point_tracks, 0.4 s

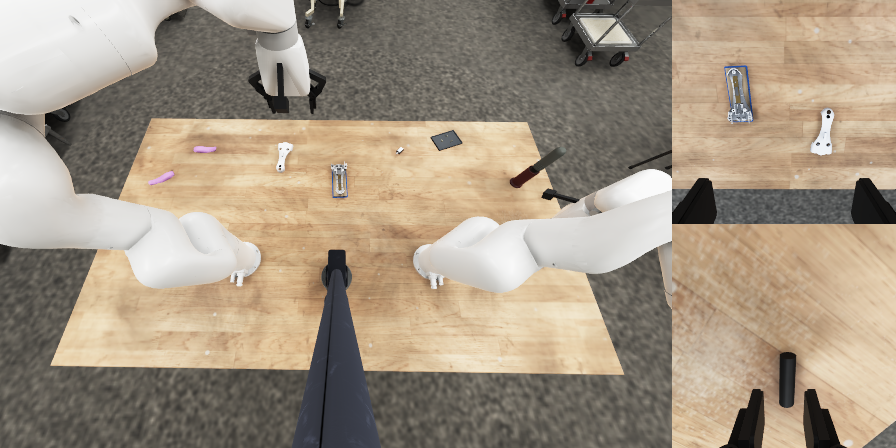R 738 4 769, -1 37 93, 81 -54 22, 28. L -108 -296 562, 0 36 93, -100 -1 1, 89. Camera 782, 0 -36 -93
0: (586.6, 209.4, 0.658)
1: (545.6, 228.0, 0.764)
2: (554.0, 220.4, 0.774)
10: (281.1, 53.9, 0.450)
11: (270.3, 104.7, 0.562)
12: (313.7, 105.1, 0.561)

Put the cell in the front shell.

0: (585.4, 209.5, 0.661)
1: (545.0, 228.1, 0.767)
2: (553.5, 220.4, 0.777)
10: (281.1, 53.8, 0.450)
11: (270.3, 104.7, 0.562)
12: (313.7, 105.1, 0.561)
